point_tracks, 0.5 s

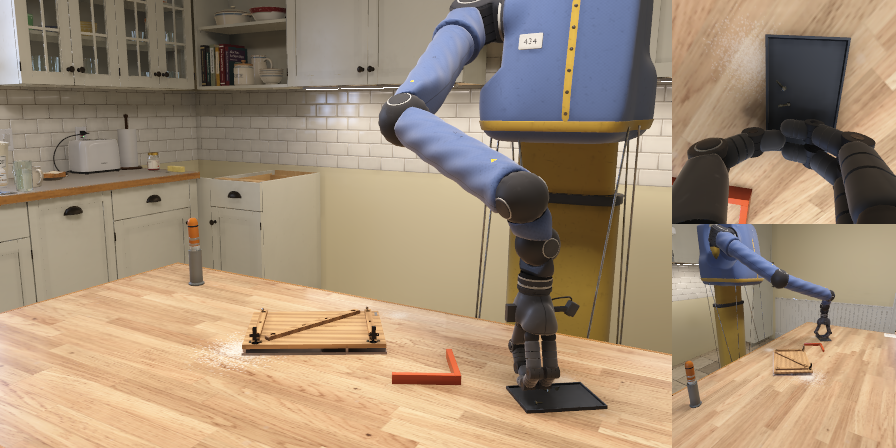R 355 294 1123, 0 98 19, 8 19 -98, 0, tips 0 -10 159, 15 5 160, -15 8 160. Base. Camera 523, 0 -98 -19
0: (531.4, 320.2, 1.100)
1: (525.2, 379.6, 1.132)
2: (529.5, 384.5, 1.113)
3: (0.000, -0.010, 0.159)
4: (0.015, 0.005, 0.160)
5: (-0.015, 0.008, 0.160)
base: (0.000, 0.000, 0.000)

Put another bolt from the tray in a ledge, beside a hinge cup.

0: (524.9, 311.3, 1.105)
1: (518.9, 370.7, 1.138)
2: (523.4, 375.3, 1.118)
3: (0.000, -0.009, 0.158)
5: (-0.015, 0.006, 0.159)
